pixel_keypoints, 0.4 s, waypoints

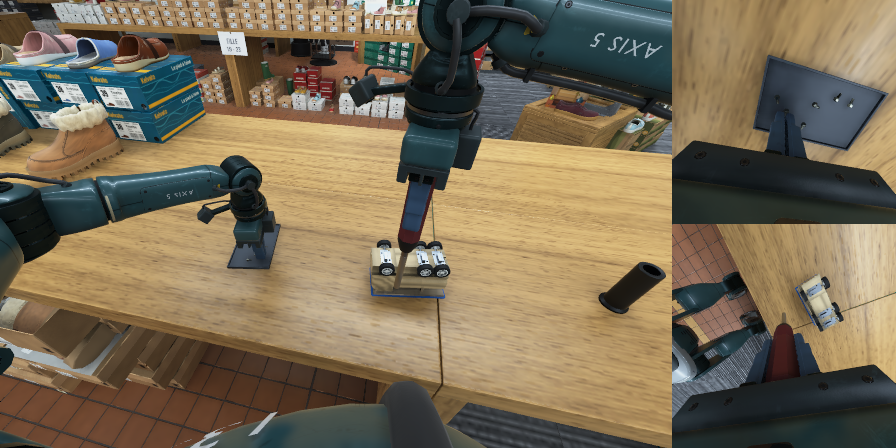R 101 -16 362, 0 75 66, 35 -62 70, 29. L -175 66 660, 0 74 67, -2 -67 74, 2. Base. Head 13 42. Camera 506, 0 -74 -67

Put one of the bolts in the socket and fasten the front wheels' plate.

R599340500576486528578472473 L416467455425526458424533466 B500500500 E500500
